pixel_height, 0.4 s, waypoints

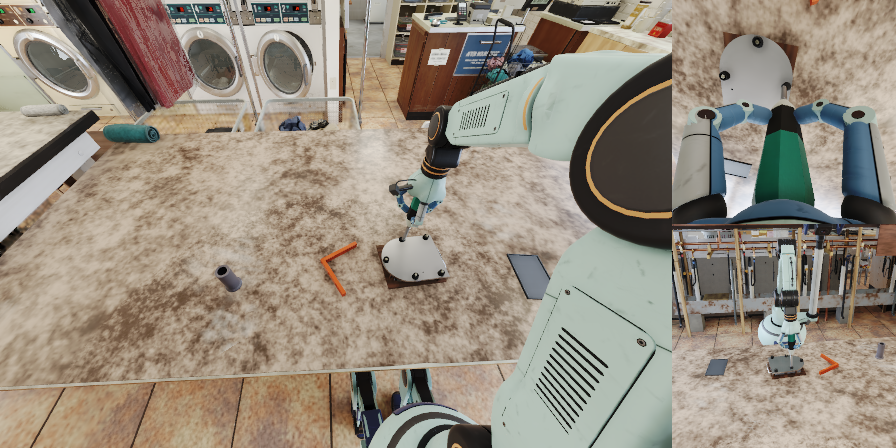R 214 472 402, -4 100 -2, 23 3 97, 29, tips 0 -23 132, 19 9 132, -19 12 131. Base. Camera 639, 0 79 62, 100 0 0

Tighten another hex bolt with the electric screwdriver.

R412215165500500500485t500518488i474486478m524487480 B500500500
